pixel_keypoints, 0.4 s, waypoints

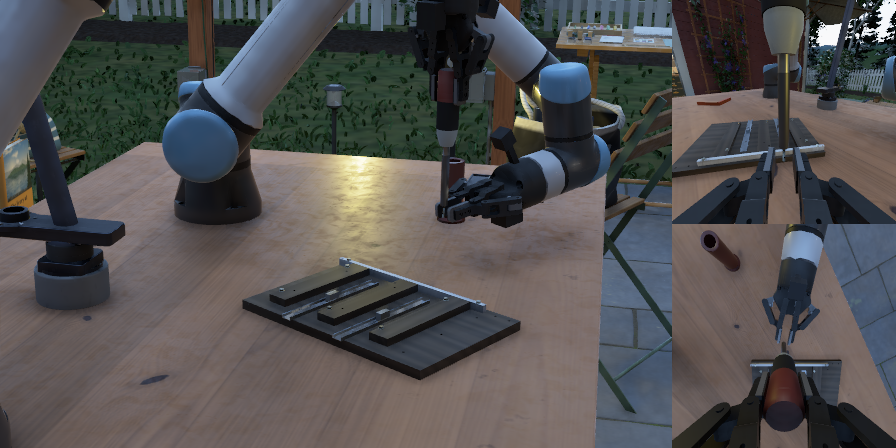R 157 -193 1499, 1 95 33, 72 22 -66, 31. L 174 -23 1569, -81 29 -52, -58 -26 77, 19. Camera 1324, 0 -95 -31

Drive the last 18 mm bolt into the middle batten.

R613160500603289495620293505 L677442500610472499626479501
